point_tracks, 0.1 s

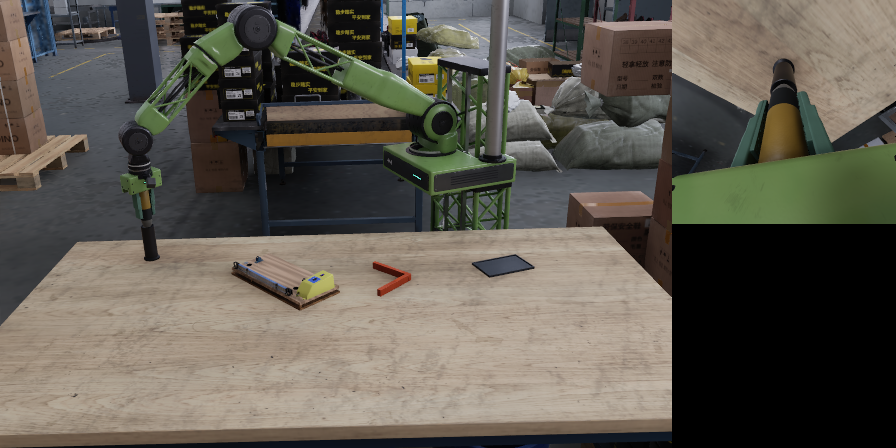R -570 -23 2045, 1 92 39, -63 31 -71, 34. Base. Camera 845, -3 -93 -37
0: (140.0, 177.3, 1.999)
1: (152.3, 212.5, 2.064)
2: (137.4, 217.9, 2.026)
base: (0.000, 0.000, 0.000)

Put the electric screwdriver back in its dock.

0: (140.0, 177.6, 1.999)
1: (151.0, 213.3, 2.061)
2: (138.9, 217.7, 2.030)
